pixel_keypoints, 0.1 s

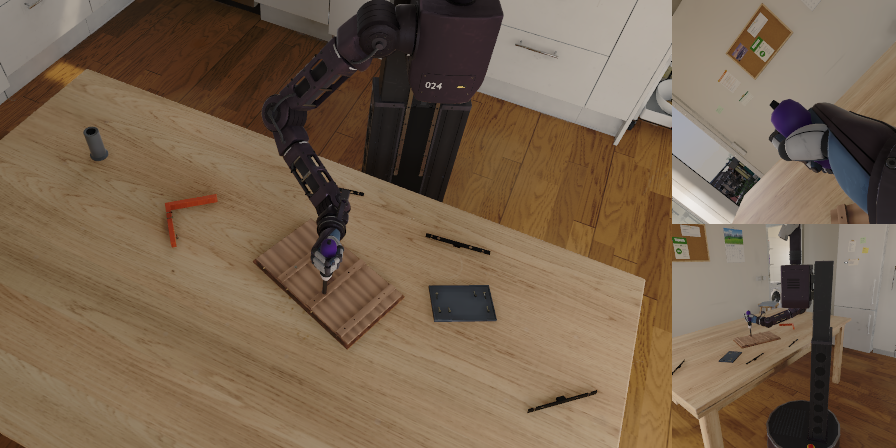R 12 95 1227, 55 61 -57, -83 34 -45, 0, tips 31 55 85, 16 28 62, 5 27 61, -7 24 57, -19 27 49. Base. Camera 1208, 6 -62 -79

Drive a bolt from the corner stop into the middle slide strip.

R474514502509565502501570502t498506497i502510482m501511485r499512490l501508493 B500500500
